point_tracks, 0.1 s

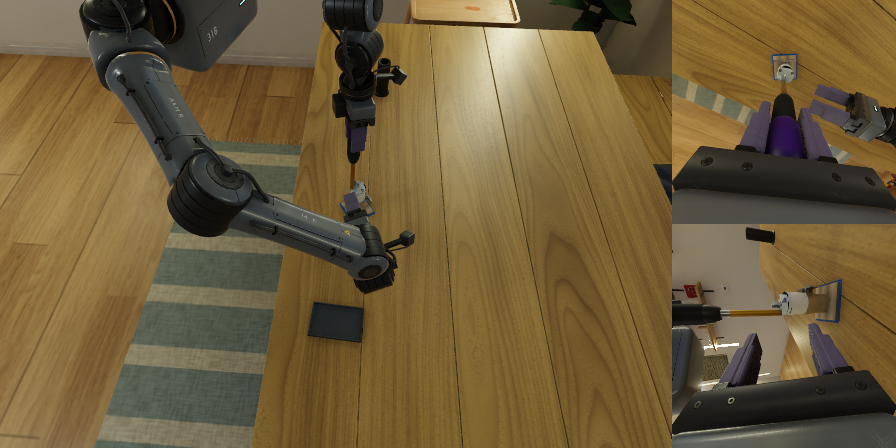R 43 -32 1014, -13 -59 80, 31 74 60, 60. L 40 -180 950, 0 58 82, 24 79 -56, 35. Base. Camera 918, 0 -58 -81
0: (363.4, 242.1, 0.918)
1: (348.8, 195.2, 0.990)
2: (358.7, 222.0, 1.038)
10: (356.3, 91.5, 0.852)
11: (357.5, 146.9, 0.935)
12: (350.8, 129.2, 0.965)
base: (0.000, 0.000, 0.000)

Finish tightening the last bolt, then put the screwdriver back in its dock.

0: (363.4, 242.1, 0.918)
1: (348.7, 195.2, 0.990)
2: (358.7, 222.0, 1.038)
10: (356.1, 93.4, 0.856)
11: (356.8, 146.9, 0.941)
12: (351.3, 132.3, 0.967)
